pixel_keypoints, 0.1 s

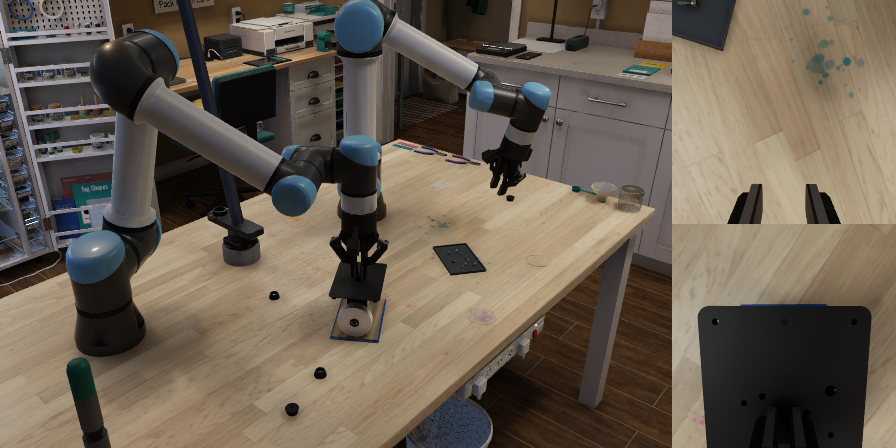R 50 99 1411, 2 90 45, -98 -6 16, 7. L 457 -111 1797, -18 78 60, -41 -61 67, 29. Camera 855, -2 -89 -45

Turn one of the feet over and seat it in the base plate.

R522492500526566500518565499 L676383529660431527669445526
